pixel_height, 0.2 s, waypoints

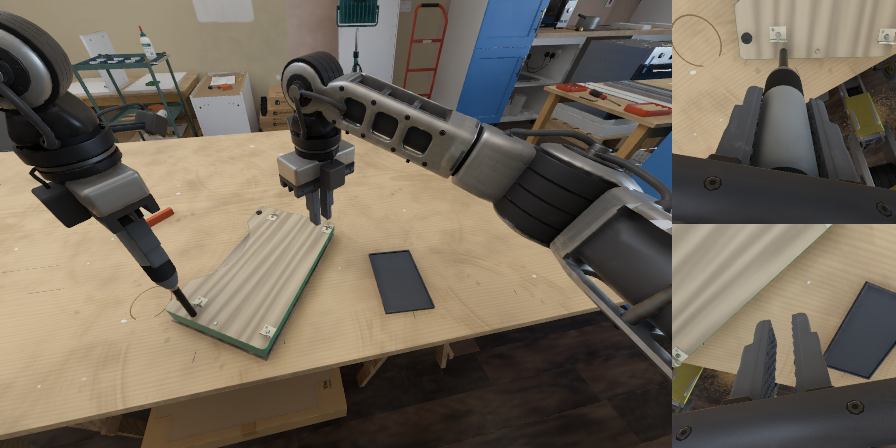R -27 292 351, 0 100 0, 75 0 66, 14. L -244 248 228, 2 100 -1, 83 -2 -56, 32. Base. Head 4 42. Camera 451, 0 67 74, 100 0 0

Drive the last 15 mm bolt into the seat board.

R319213159500500500499 L146247204502500502468 B500500500 E499500
